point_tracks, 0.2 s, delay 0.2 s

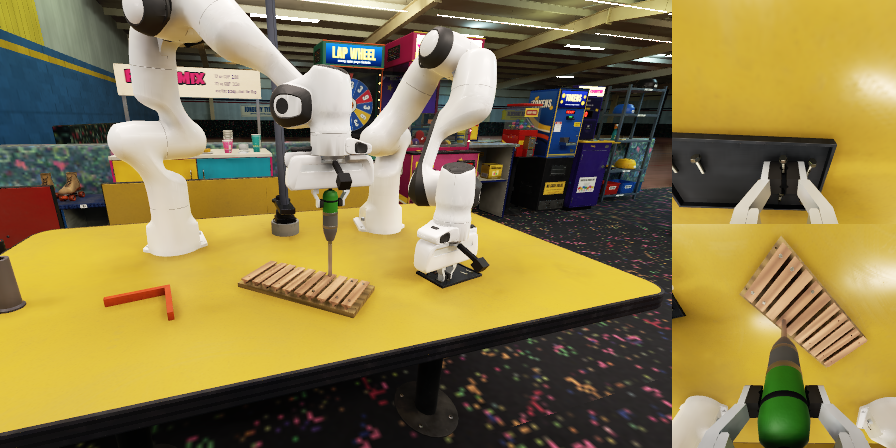R -13 -52 769, -1 95 33, -95 9 -29, 36. L 283 133 862, -1 95 30, -85 15 -51, 4. Camera 401, 1 -95 -30
0: (329.7, 147.8, 0.730)
1: (340.7, 199.7, 0.777)
2: (317.6, 201.3, 0.761)
10: (449.4, 230.7, 0.825)
11: (440.9, 275.4, 0.856)
12: (447.2, 273.3, 0.868)

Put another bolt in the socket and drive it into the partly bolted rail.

0: (329.6, 150.2, 0.732)
1: (333.4, 202.4, 0.774)
2: (325.1, 203.0, 0.768)
10: (449.4, 230.7, 0.825)
11: (440.5, 275.6, 0.855)
12: (447.6, 273.2, 0.869)
